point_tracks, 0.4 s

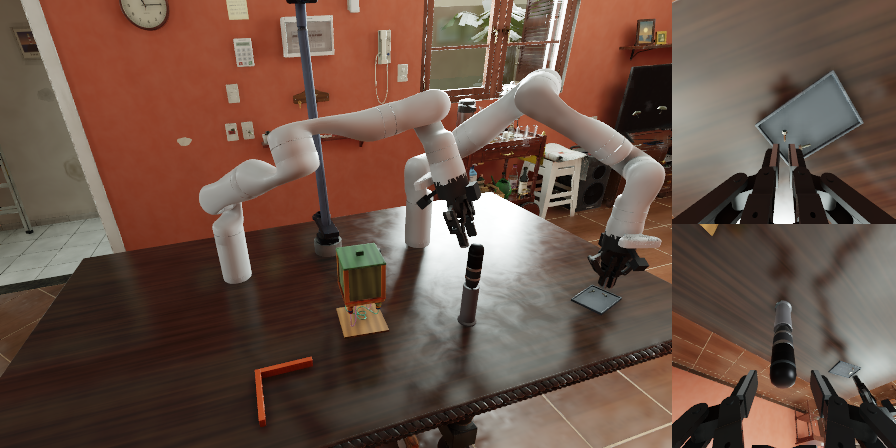R 314 24 869, 35 91 21, 56 -39 73, 58. L 756 154 1007, 5 90 43, -100 2 7, 10. Camera 665, -5 -90 -43
0: (451.5, 186.2, 0.843)
1: (460.8, 239.6, 0.840)
2: (470.5, 226.5, 0.897)
10: (619.1, 240.1, 0.956)
11: (601.1, 278.3, 1.008)
12: (612.4, 278.1, 1.006)

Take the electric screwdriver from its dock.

0: (453.2, 191.0, 0.846)
1: (462.5, 244.3, 0.842)
2: (472.1, 230.8, 0.899)
